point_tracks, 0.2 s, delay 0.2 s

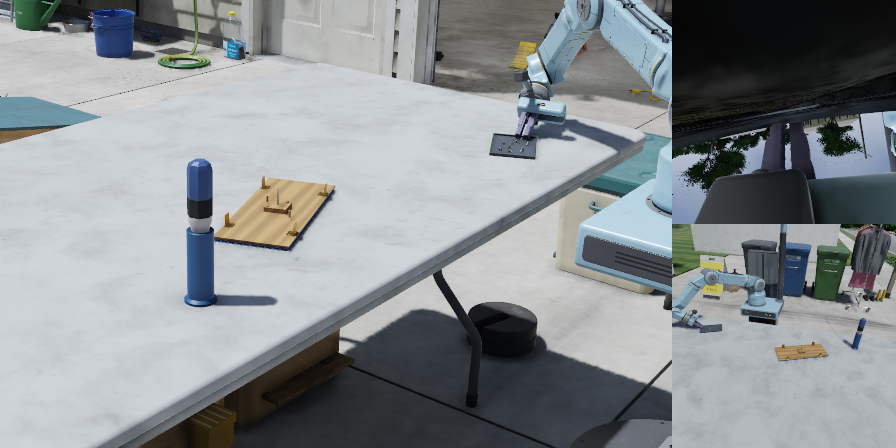R 409 -201 2338, -36 80 -48, 91 19 -37, 6. Base. Camera 680, 4 -93 -37
0: (535.8, 91.5, 2.396)
1: (515.2, 130.8, 2.343)
2: (526.6, 132.6, 2.333)
base: (0.000, 0.000, 0.000)

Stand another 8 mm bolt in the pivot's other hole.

0: (536.4, 83.2, 2.389)
1: (517.0, 122.6, 2.335)
2: (525.9, 124.0, 2.328)
